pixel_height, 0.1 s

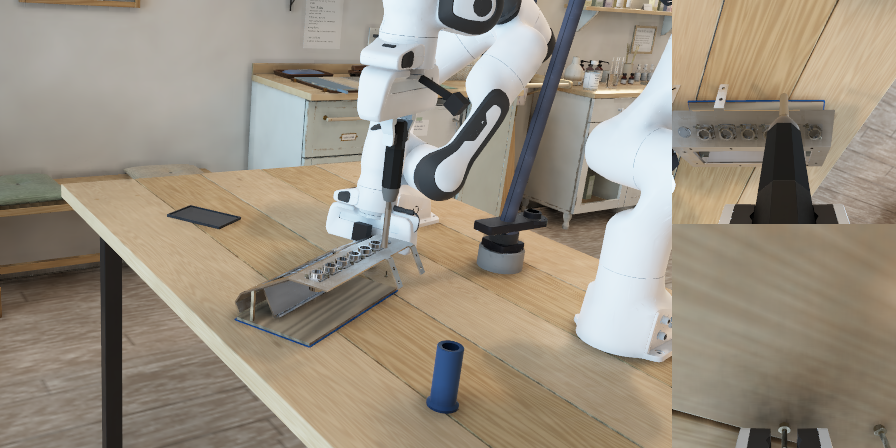R 112 572 1530, -7 99 -10, 85 0 -53, 13. L 114 239 1195, -1 100 1, -53 0 -85, 28. Camera 595, 3 31 95, 100 -8 0

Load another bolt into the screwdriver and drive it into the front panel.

R365259020500500500500 L396134357500500500472
